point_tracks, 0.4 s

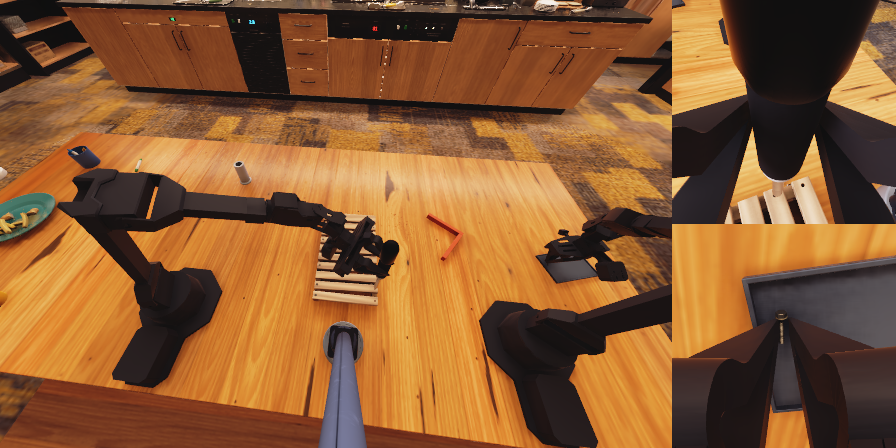R 676 118 705, 0 59 81, 100 -7 6, 6. L 115 100 515, 80 59 12, -45 72 -53, 29. Camera 659, 0 -59 -81
0: (584.2, 240.3, 0.608)
1: (545.9, 260.6, 0.705)
2: (553.6, 260.0, 0.706)
10: (343.6, 236.2, 0.501)
11: (381.5, 275.5, 0.502)
12: (388.6, 257.8, 0.528)

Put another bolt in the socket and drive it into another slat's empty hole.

0: (583.2, 241.5, 0.610)
1: (545.3, 261.6, 0.707)
2: (552.8, 260.7, 0.708)
10: (343.6, 236.1, 0.504)
11: (381.9, 274.0, 0.506)
12: (388.2, 258.2, 0.530)
